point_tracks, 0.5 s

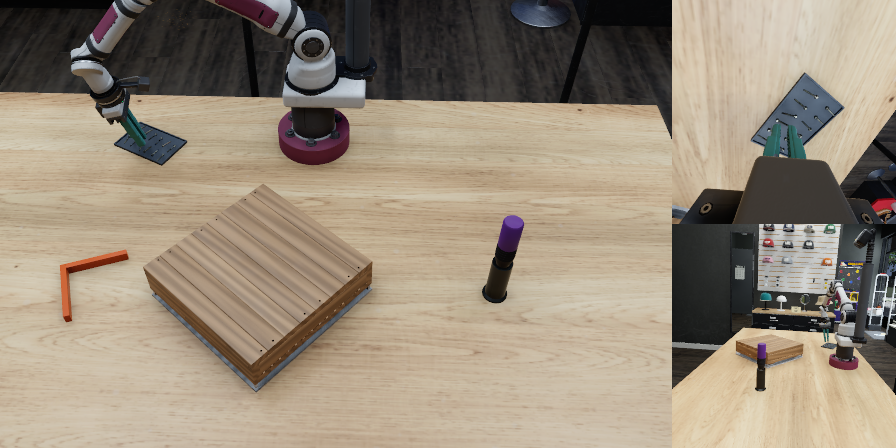R -458 -201 1586, 21 53 82, -5 -83 56, 9. Camera 1080, -1 -67 -74
0: (114.9, 102.4, 1.487)
1: (138.8, 142.0, 1.577)
2: (140.2, 132.5, 1.594)

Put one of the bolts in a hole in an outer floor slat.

0: (116.5, 111.4, 1.483)
1: (153.5, 137.4, 1.581)
2: (148.2, 129.4, 1.595)
